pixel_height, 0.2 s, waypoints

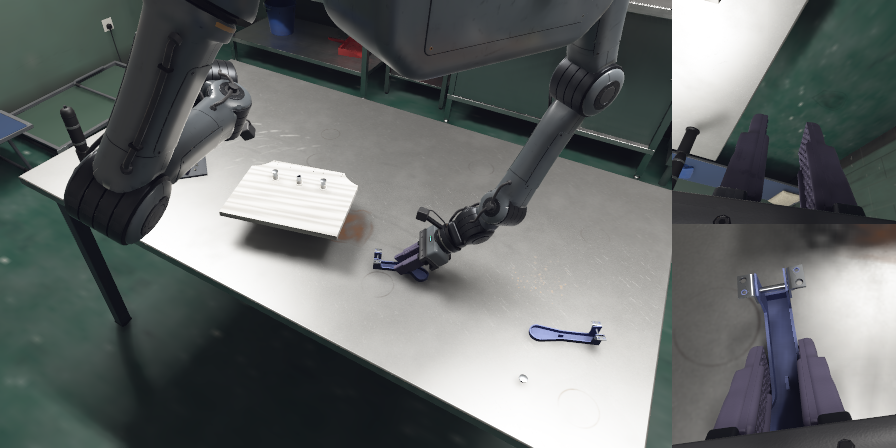R 168 881 813, -70 71 10, 13 -1 99, 24. L -296 581 813, -41 91 10, -23 0 -97, 27. Base. Camera 900, 1 68 74, 100 -1 0

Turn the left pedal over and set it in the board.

R401258035500500500476 L194161315500515498533 B500500500
